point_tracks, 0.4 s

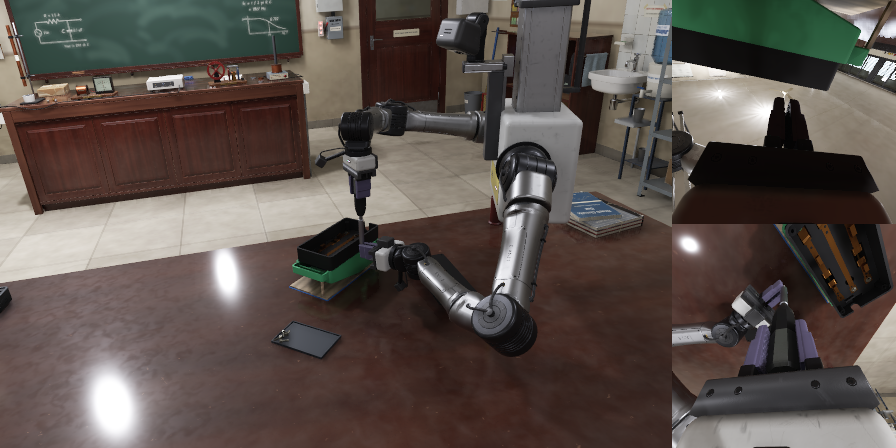R 64 -88 1351, 6 91 42, -38 -37 85, 29. L 82 73 1416, -74 -13 66, -66 34 -67, 5. Base. Camera 779, -6 -91 -41
0: (357.2, 145.9, 1.301)
1: (362.9, 192.7, 1.330)
2: (355.3, 187.0, 1.372)
10: (400.1, 256.7, 1.337)
11: (361.8, 250.9, 1.408)
12: (367.2, 247.6, 1.424)
base: (0.000, 0.000, 0.000)

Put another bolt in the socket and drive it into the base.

0: (357.3, 146.3, 1.302)
1: (360.5, 191.4, 1.343)
2: (357.3, 189.0, 1.360)
10: (400.2, 256.3, 1.336)
11: (360.5, 251.3, 1.403)
12: (368.4, 246.5, 1.427)
